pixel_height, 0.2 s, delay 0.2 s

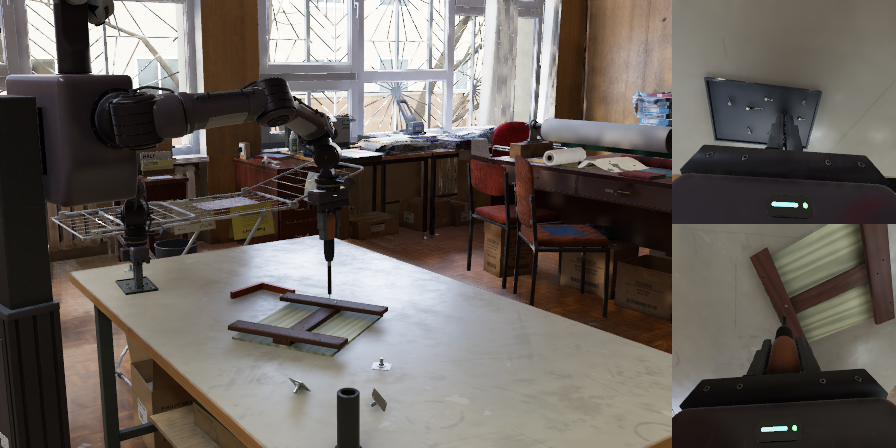R -20 438 1908, 1 100 0, -71 1 -70, 35. L -590 635 2115, 0 100 0, 49 0 -87, 2. Base. Camera 651, 0 21 98, 100 0 0

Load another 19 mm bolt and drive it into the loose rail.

R328233213500500500465 L138283015500500500499
